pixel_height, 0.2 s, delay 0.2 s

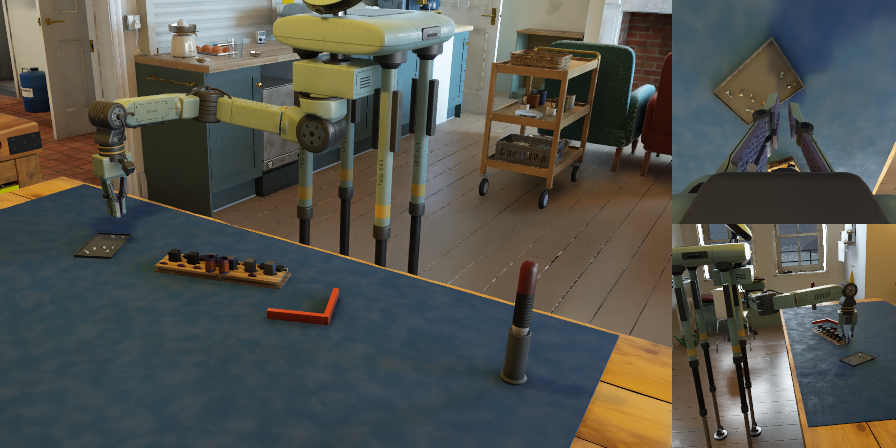R -553 613 1611, 1 100 0, 65 0 76, 11. Base. Camera 707, 1 37 93, 100 -2 0

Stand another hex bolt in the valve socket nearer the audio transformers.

R110219054500503501500
